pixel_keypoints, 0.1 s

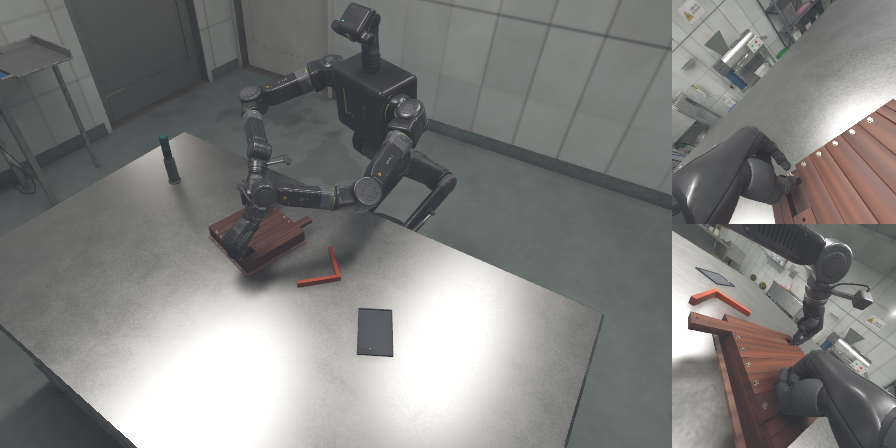R -259 -31 1536, -1 93 37, -6 37 -93, 0, tips 34 68 98, 21 43 63, 5 40 64, -10 38 59, -22 37 55. L -293 93 1371, -1 73 68, 75 -44 49, 3, tips 16 -33 125, 16 -58 126, 6 -45 69, -10 -42 61, -22 -40 56. Base. Camera 1059, 1 -73 -68

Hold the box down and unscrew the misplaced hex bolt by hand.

R423440508424488509423491509t497489510i500499501m500500500r500500501l500500500 L397502501405544499401547502t491498500i508502500m500500499l501500499 B500500500
